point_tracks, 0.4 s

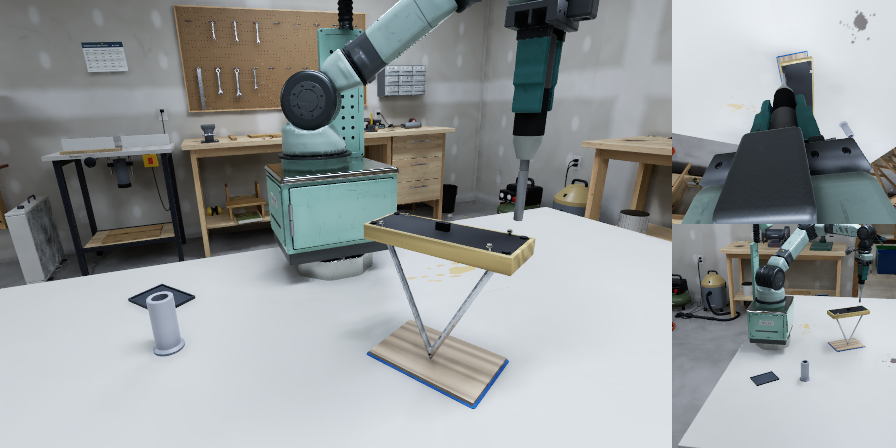R 225 -140 428, 3 95 31, -67 25 -70, 33. Camera 370, -4 -95 -30
0: (548.1, -21.5, 0.391)
1: (539.2, 99.6, 0.447)
2: (525.0, 100.4, 0.410)

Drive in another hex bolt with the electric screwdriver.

0: (546.4, -19.9, 0.393)
1: (533.5, 100.8, 0.437)
2: (528.2, 101.2, 0.423)
